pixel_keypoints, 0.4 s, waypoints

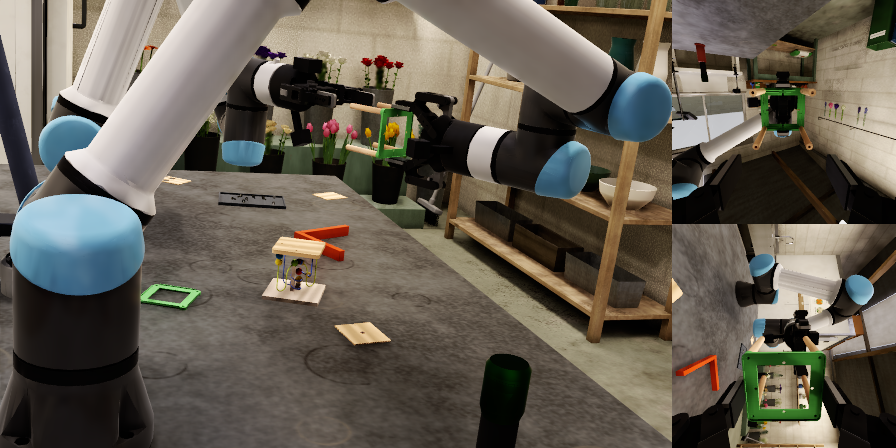R 97 -137 1217, -72 -25 64, 10 -96 -26, 74. L 21 -198 1279, 73 26 -63, 68 -12 73, 85. Camera 439, 10 -96 -26

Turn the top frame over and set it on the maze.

R627386500558405499566323501 L477307480552322478509324477
